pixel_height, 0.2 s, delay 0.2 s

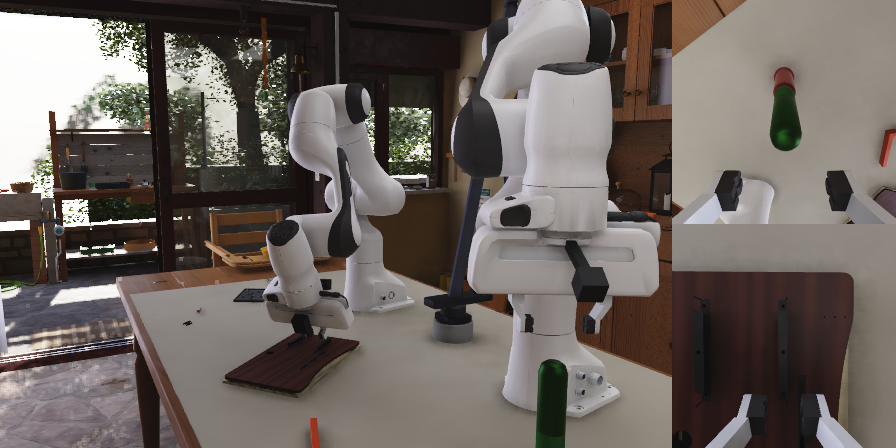R -51 426 1271, 21 90 39, 90 -2 -43, 23. L 250 202 632, -1 100 0, -100 -1 8, 58. Camera 487, 0 14 99, 100 1 0

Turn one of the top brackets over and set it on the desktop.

R314330065500501500500 L557320285
